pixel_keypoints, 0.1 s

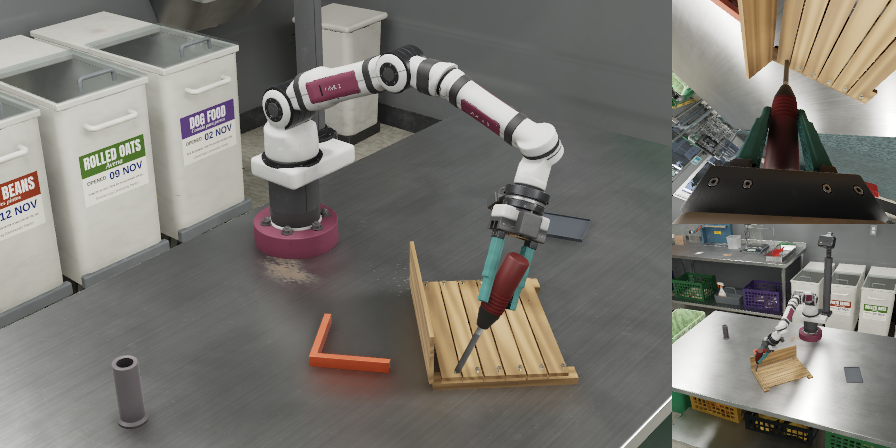R 247 113 1526, -28 96 -8, 91 29 29, 37. Camera 952, -3 -89 -45

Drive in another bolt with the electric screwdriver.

R682489498657601501668605494
